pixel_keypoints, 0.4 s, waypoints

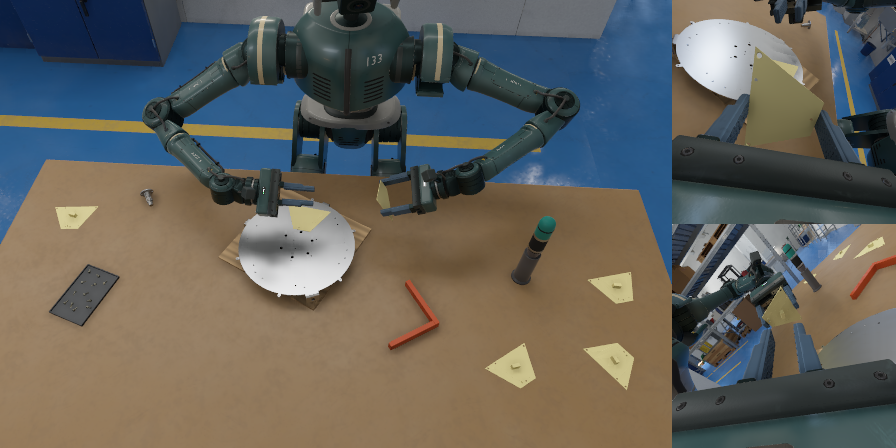R -65 -67 1319, 100 8 -2, -9 99 -13, 24. L 122 -66 1354, -91 19 36, 1 -88 47, 75. Base. Camera 1173, 0 -61 -80

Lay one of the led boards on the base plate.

R430451501480443499478469498 L564454500515431476514478478 B500499500
